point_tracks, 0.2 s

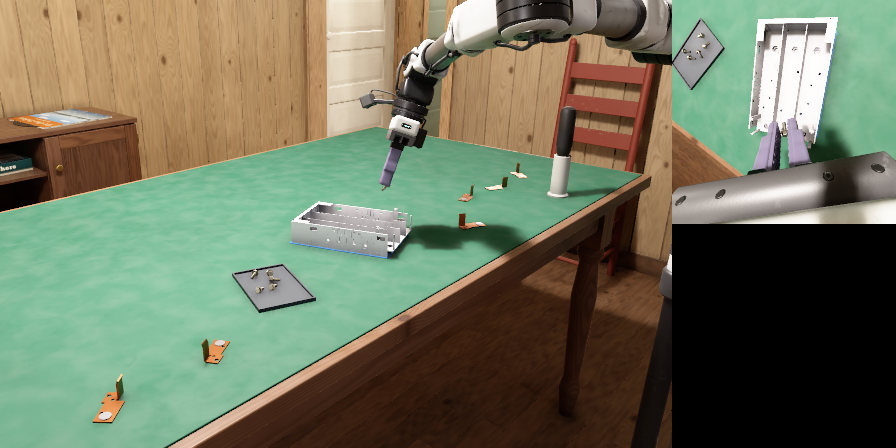R 97 -87 1206, -31 94 14, 3 -14 99, 11. Base. Camera 1224, 0 -94 -35
0: (405.2, 118.7, 1.189)
1: (385.2, 178.8, 1.191)
2: (384.4, 177.7, 1.221)
base: (0.000, 0.000, 0.000)

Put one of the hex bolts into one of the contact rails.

0: (414.1, 114.2, 1.227)
1: (398.7, 173.5, 1.236)
2: (398.8, 172.9, 1.256)
